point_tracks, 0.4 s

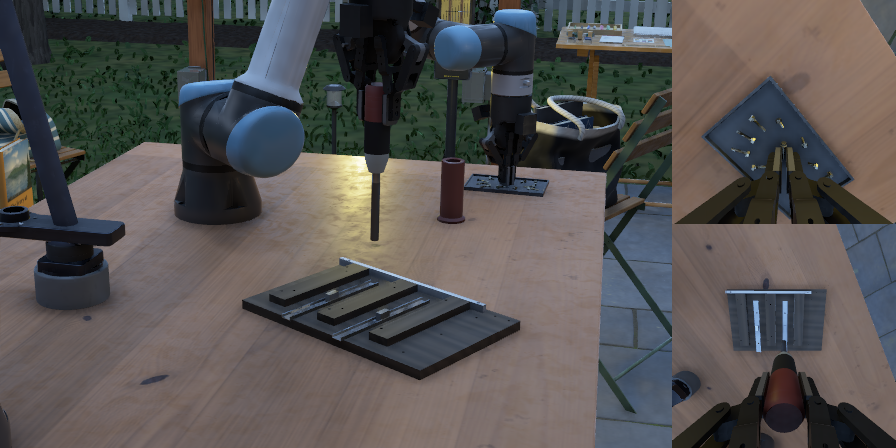R 51 -147 1299, -1 95 30, 72 22 -66, 31. L 321 -98 2025, 0 95 31, 84 -17 52, 4. Camera 1324, 0 -95 -31
0: (380.0, -0.3, 1.263)
1: (361.6, 98.1, 1.316)
2: (393.5, 104.2, 1.282)
10: (509.6, 107.7, 1.987)
11: (511.0, 169.8, 2.031)
12: (501.3, 171.7, 2.018)

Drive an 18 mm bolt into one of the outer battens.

0: (380.1, -1.0, 1.263)
1: (368.1, 98.7, 1.309)
2: (386.8, 102.2, 1.289)
10: (510.1, 108.7, 1.987)
11: (510.1, 170.8, 2.030)
12: (502.0, 172.3, 2.020)
